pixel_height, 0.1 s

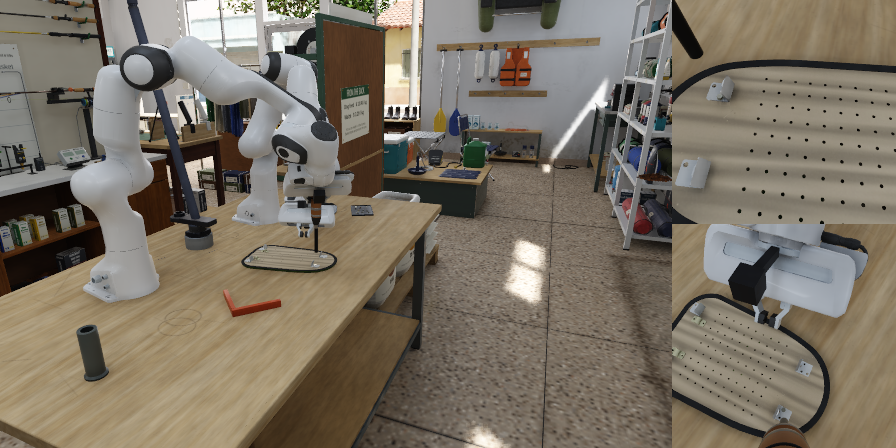R -68 370 1349, -12 81 58, 99 3 17, 33. L -120 533 1492, -13 70 -70, -98 0 17, 8. Camera 605, -1 32 95, 100 2 0

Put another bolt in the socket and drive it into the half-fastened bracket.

R315198235500500500490 L318228080503512499501
